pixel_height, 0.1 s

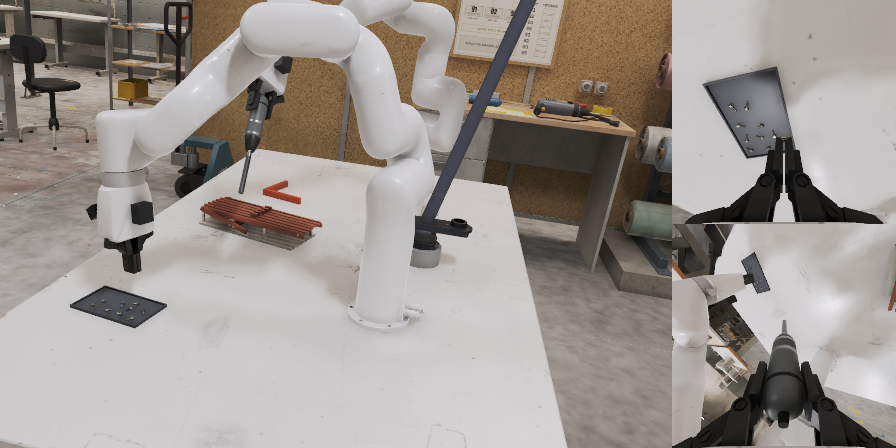R -145 238 1357, -7 77 -64, 61 54 58, 35. L -342 509 1076, 10 99 -6, 55 0 84, 2. Camera 593, 4 35 94, 99 -10 0

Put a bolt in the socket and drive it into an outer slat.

R259103356500500500485 L146251098505518507498
